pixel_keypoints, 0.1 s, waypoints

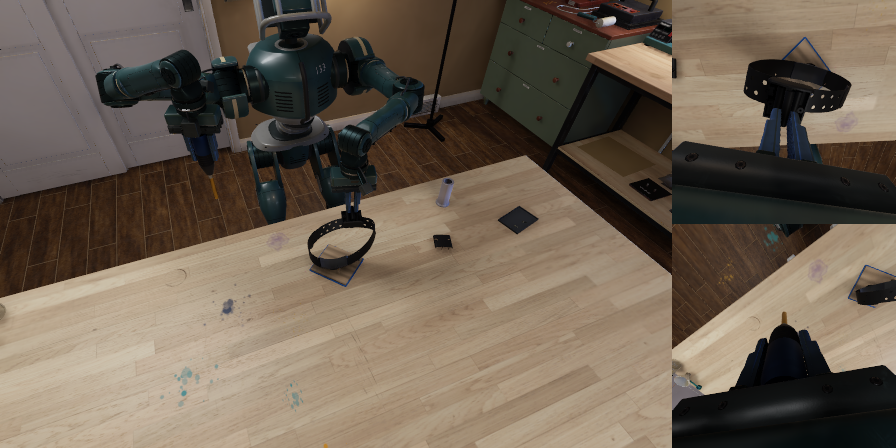R -314 -166 929, -1 69 72, 100 -1 2, 38. L 43 -46 1038, 0 69 72, -100 6 -6, 10. Base. Camera 1691, 0 -69 -72

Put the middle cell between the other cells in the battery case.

R356327499359395499379394499 L516423504511476504519474504 B500500500
